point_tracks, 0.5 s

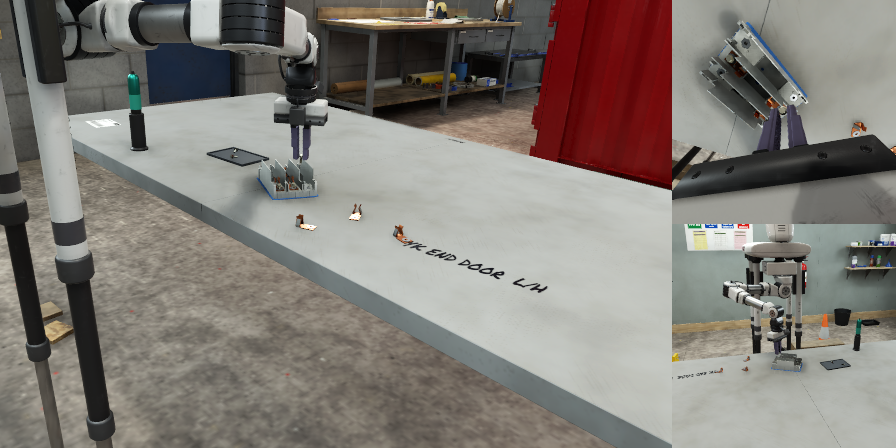R -79 -158 1314, -3 90 43, 99 9 -13, 11. Base. Camera 1210, 4 -92 -38
0: (300.1, 99.6, 1.262)
1: (293.3, 152.2, 1.316)
2: (306.7, 153.2, 1.311)
base: (0.000, 0.000, 0.000)

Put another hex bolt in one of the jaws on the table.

0: (331.0, 112.5, 1.170)
1: (322.0, 163.9, 1.240)
2: (331.4, 163.7, 1.243)
